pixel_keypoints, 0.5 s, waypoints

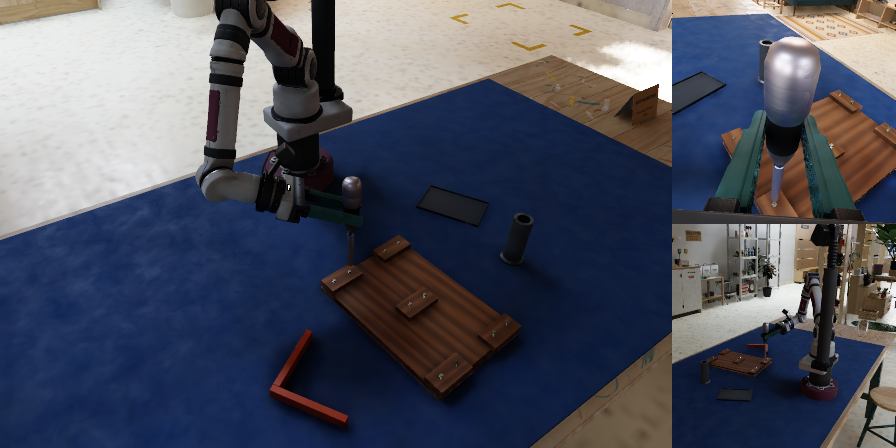R 33 -19 895, 94 22 26, 6 65 -76, 29. Camera 741, 1 -76 -65

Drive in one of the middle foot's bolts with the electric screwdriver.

R454472513517489501518500526
